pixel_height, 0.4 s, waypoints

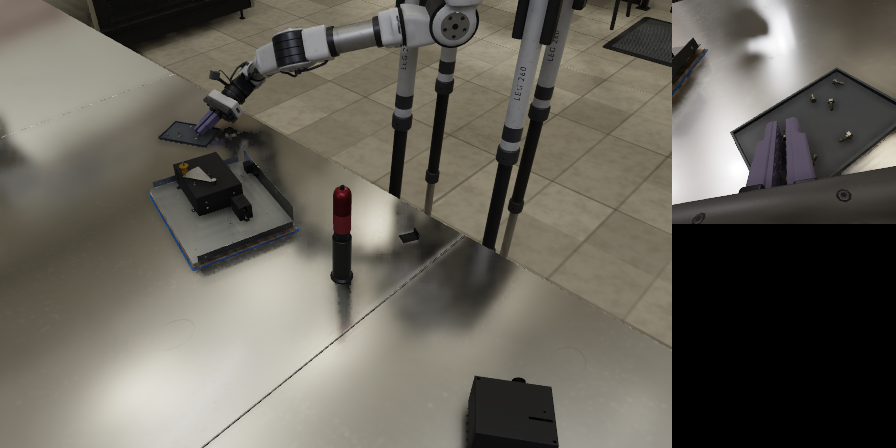R -384 835 1409, -63 43 -64, -71 0 70, 6. Base. Camera 856, 0 64 77, 100 0 0

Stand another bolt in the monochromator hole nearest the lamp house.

R199126031500500500494 B500500500
